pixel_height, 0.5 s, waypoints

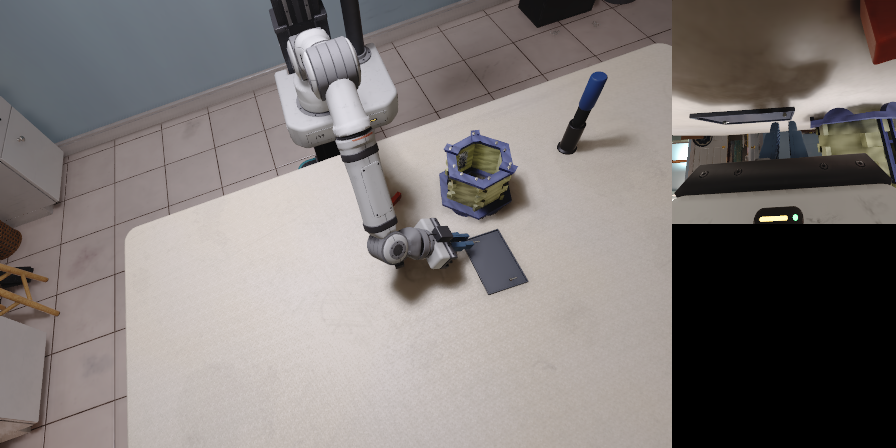R 154 903 465, 81 53 26, -31 1 95, 12. Base. Camera 937, -15 85 51, 98 17 0

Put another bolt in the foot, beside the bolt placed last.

R473240022510495503500 B500500500
